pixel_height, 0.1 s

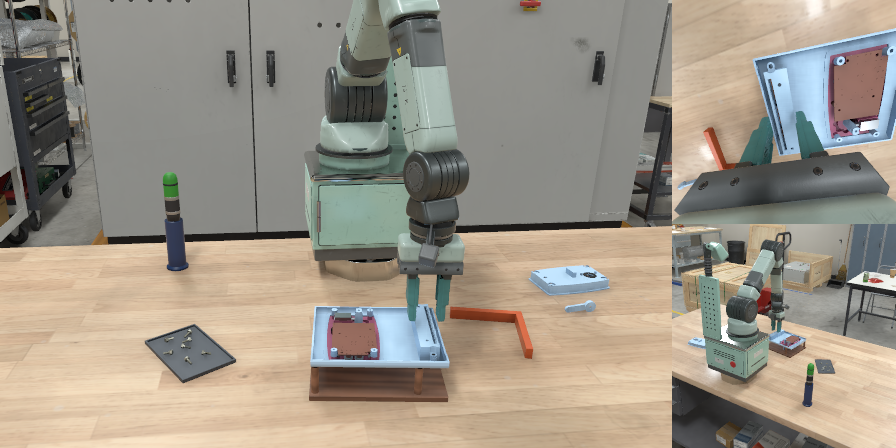R 148 466 857, 0 100 -1, -100 0 1, 34. Camera 573, 0 35 94, 100 -1 0

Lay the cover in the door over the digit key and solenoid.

R427309108500501500500
